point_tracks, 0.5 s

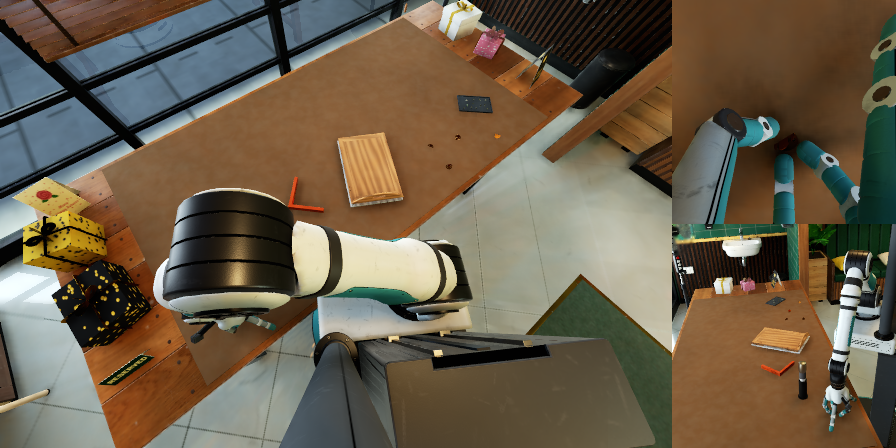R -294 273 772, 0 38 92, 12 -92 38, 25, tips 0 -21 147, 106 -34 135, 12 16 147, -12 16 147, -107 -34 135. Base. Camera 836, 0 -38 -92
0: (225.7, 307.6, 0.661)
1: (239.5, 317.7, 0.763)
2: (243.3, 302.7, 0.780)
3: (0.000, -0.021, 0.147)
4: (0.106, -0.034, 0.135)
5: (0.012, 0.016, 0.147)
6: (-0.012, 0.016, 0.147)
7: (-0.107, -0.034, 0.135)
base: (0.000, 0.000, 0.000)

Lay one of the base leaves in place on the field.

0: (225.9, 307.8, 0.661)
1: (240.1, 316.0, 0.765)
2: (243.0, 304.6, 0.778)
3: (0.000, -0.016, 0.146)
4: (0.112, -0.036, 0.129)
5: (0.009, 0.013, 0.146)
6: (-0.009, 0.012, 0.146)
7: (-0.113, -0.036, 0.129)
